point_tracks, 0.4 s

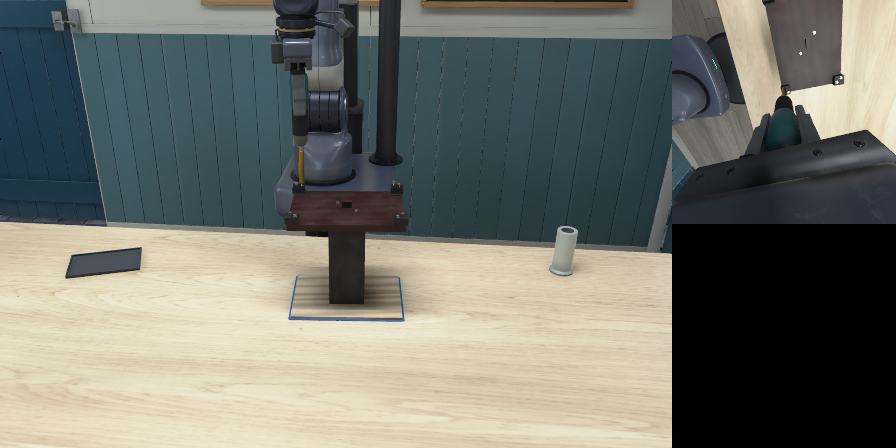R -66 -213 1121, 1 90 43, 6 43 -90, 34. Base. Camera 649, -1 -90 -43
0: (296.1, 35.4, 1.069)
1: (298.3, 100.4, 1.145)
2: (298.6, 108.3, 1.096)
base: (0.000, 0.000, 0.000)

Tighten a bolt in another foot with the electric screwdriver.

0: (295.5, 37.6, 1.072)
1: (298.2, 104.8, 1.133)
2: (298.3, 107.7, 1.115)
